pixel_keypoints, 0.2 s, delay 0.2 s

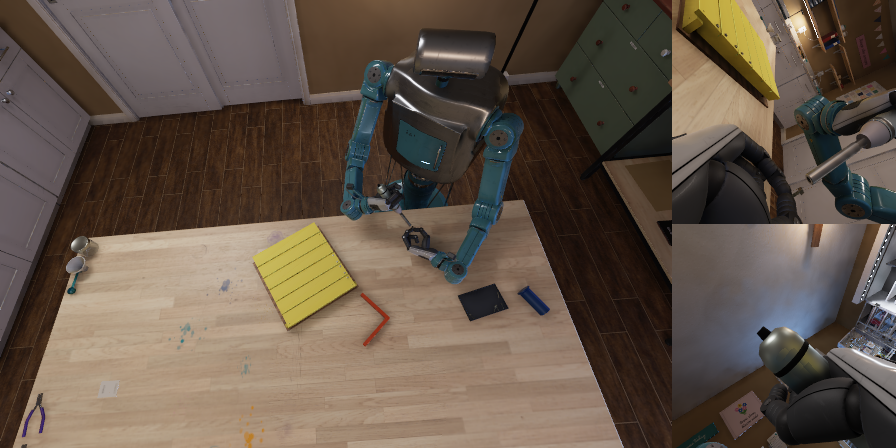R 230 -129 1051, 77 -62 -15, 27 53 -80, 0, tips 35 64 103, 20 37 68, 6 37 68. L 288 12 1164, -17 -94 28, 92 -25 -29, 0, tips 18 -40 106, 19 -52 108, 7 -45 63. Base. Camera 1157, -6 -45 -89

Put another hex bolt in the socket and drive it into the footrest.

R538475499565440500567444500t500501499i501507488m499509490 L583549500t501496498i500505497m500500501
